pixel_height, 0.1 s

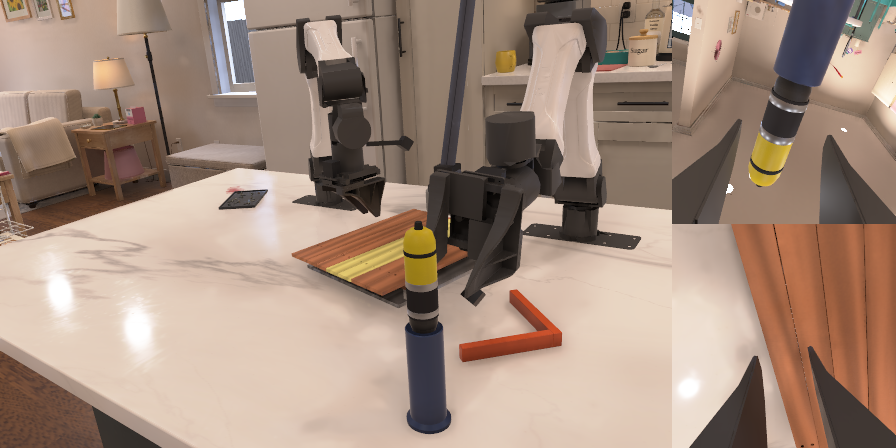R 35 336 1052, 1 100 -2, 62 -2 -79, 33. L 92 267 562, -62 6 -78, 78 10 -61, 56. Camera 411, -3 32 95, 100 10 0

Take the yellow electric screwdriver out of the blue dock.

R370208075500500500500 L444279144491497496500
